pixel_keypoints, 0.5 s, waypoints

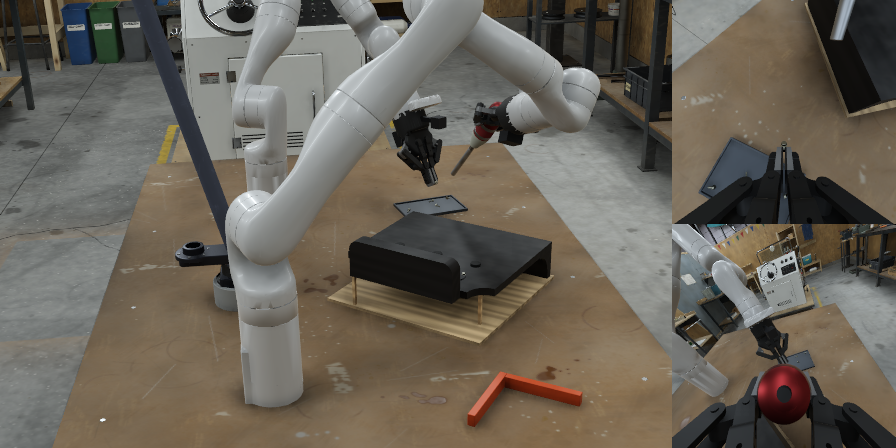R 306 -200 1835, -28 1 96, 94 22 27, 37. L 208 -110 2083, 33 94 -2, -75 25 -61, 2. Camera 814, -4 -92 -38

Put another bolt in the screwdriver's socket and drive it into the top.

R674363535639356533658368532 L575345495592421493598419491
